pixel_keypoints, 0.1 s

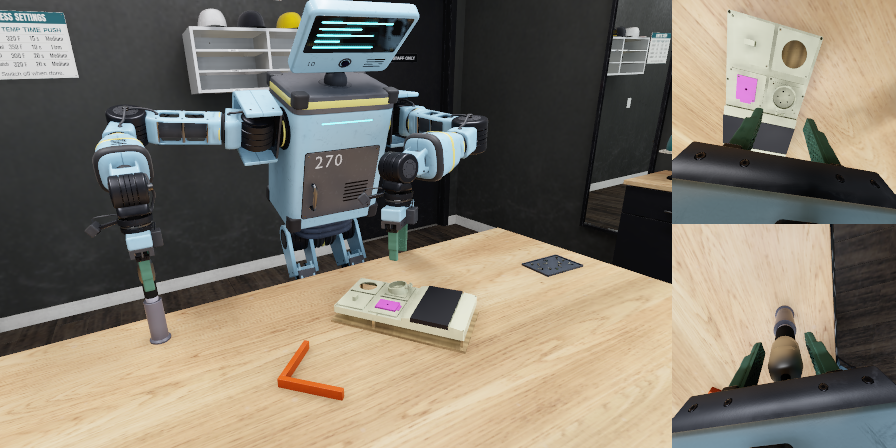R -425 126 900, 5 95 31, -46 -25 85, 56. L 154 66 985, 5 95 31, 45 -29 84, 57. Base. Camera 1294, -5 -95 -31

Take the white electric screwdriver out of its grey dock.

R302507500314586520312576482 L561469500566530500556547500 B500500500
